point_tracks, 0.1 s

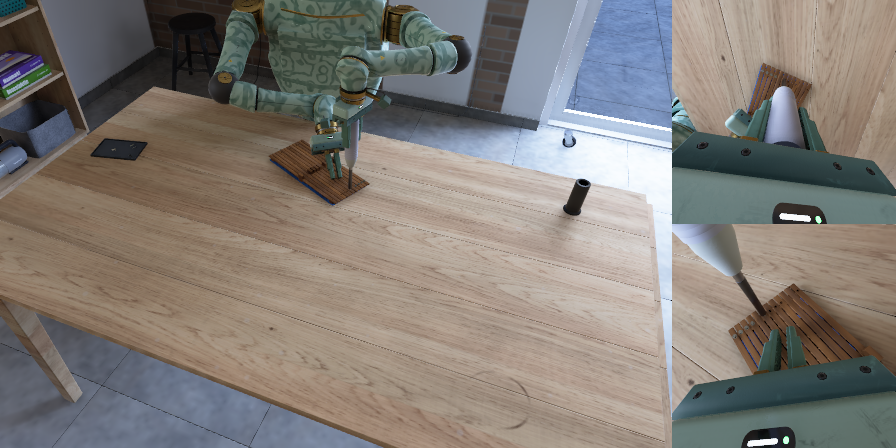R 0 -145 1503, 19 98 -12, -97 17 -19, 10. L 42 -226 1366, -1 73 68, -62 53 -58, 36. Base. Camera 948, 1 -73 -68
0: (327.2, 134.6, 1.517)
1: (339.8, 173.0, 1.506)
2: (330.0, 174.5, 1.500)
10: (352.1, 97.8, 1.284)
11: (344.3, 142.9, 1.350)
12: (356.9, 133.7, 1.382)
base: (0.000, 0.000, 0.000)

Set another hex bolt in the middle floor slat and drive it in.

0: (327.2, 134.7, 1.517)
1: (339.8, 173.0, 1.506)
2: (330.0, 174.5, 1.500)
10: (352.1, 98.6, 1.285)
11: (345.4, 142.7, 1.354)
12: (355.7, 135.2, 1.381)
